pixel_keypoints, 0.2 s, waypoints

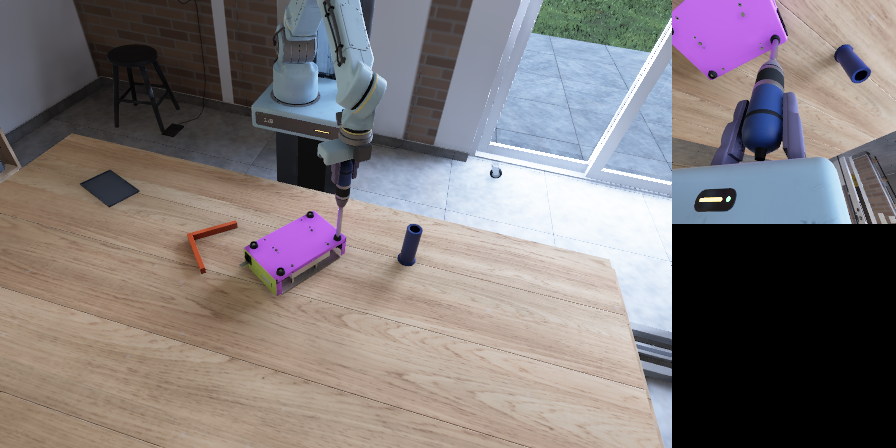R 33 -113 939, -7 72 69, 87 -29 40, 34. Base. Camera 825, 7 -72 -69

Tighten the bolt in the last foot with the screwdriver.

R520353502510426509517422495 B500500500
